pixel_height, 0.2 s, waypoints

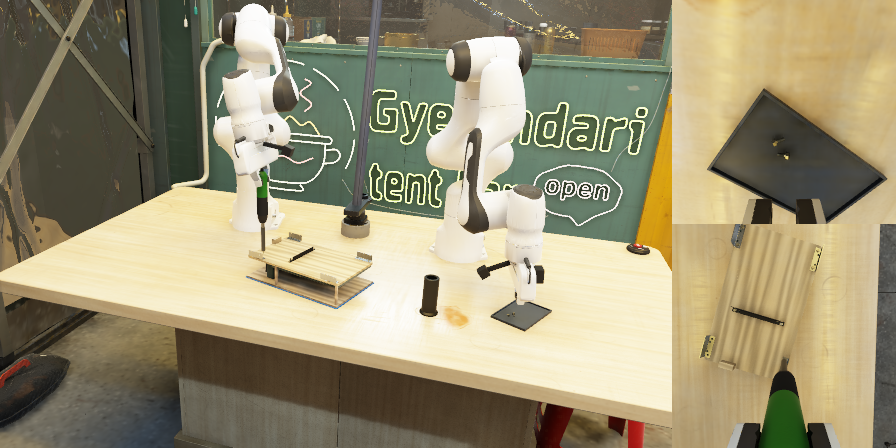R -183 421 1477, 23 97 -8, -29 -1 -96, 30. L 489 659 1306, 7 100 -1, 13 0 99, 15. Camera 717, 1 34 94, 100 -3 0

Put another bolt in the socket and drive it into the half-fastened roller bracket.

R260184283500500499470 L518296059500500501500
